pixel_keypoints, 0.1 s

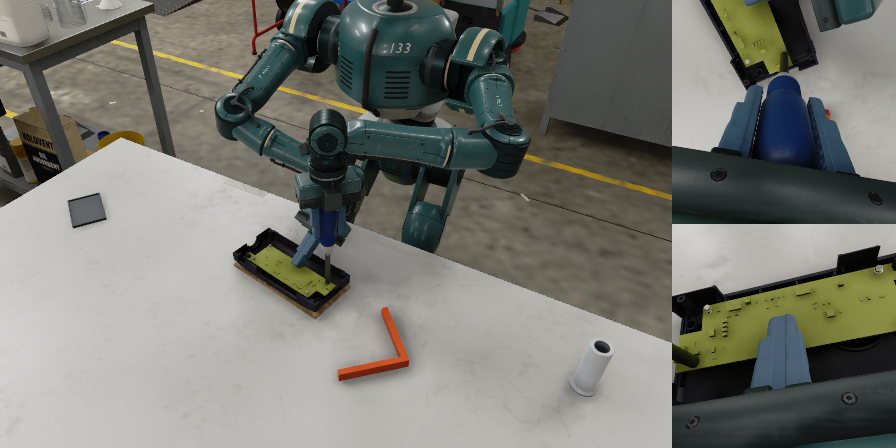R -80 78 1170, -55 82 -15, -76 -41 50, 0. L -16 9 1048, -1 77 64, 97 -15 20, 34. Base. Camera 854, 0 -77 -64

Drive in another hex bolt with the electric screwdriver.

R492485501466560501457550503 L491432503496509500486511507
